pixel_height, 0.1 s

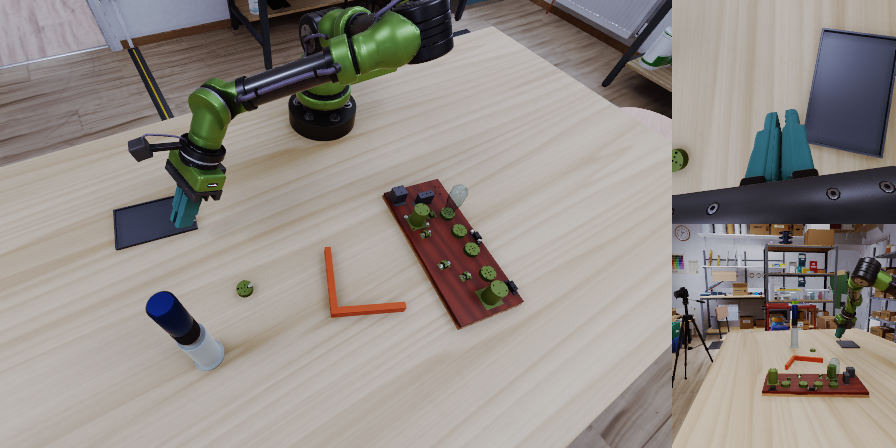R -239 518 354, -38 86 -35, -67 0 75, 6. Camera 588, 6 83 56, 100 -7 0

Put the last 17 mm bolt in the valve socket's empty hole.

R194225072487473512494
